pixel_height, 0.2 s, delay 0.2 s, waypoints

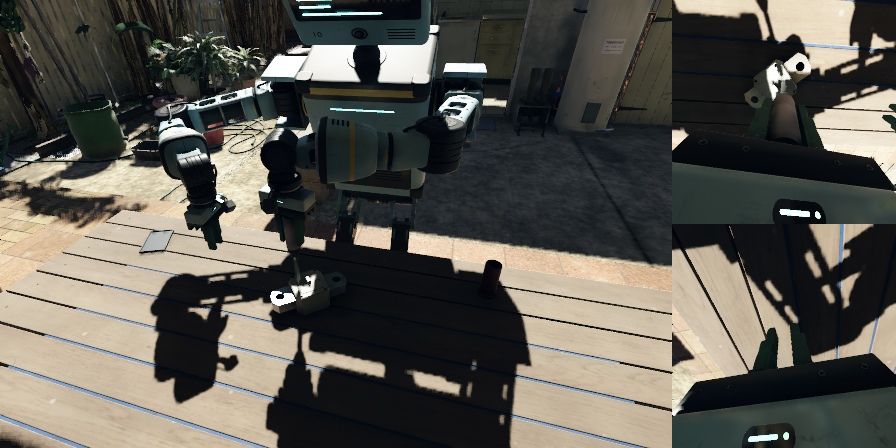R -343 569 786, 0 100 0, -27 0 -96, 18. L -118 481 672, 0 100 0, -90 0 45, 33. Base. Camera 690, -2 55 83, 100 4 0

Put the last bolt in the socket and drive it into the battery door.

R214241121500500500500 L291238205500500500467 B500501500
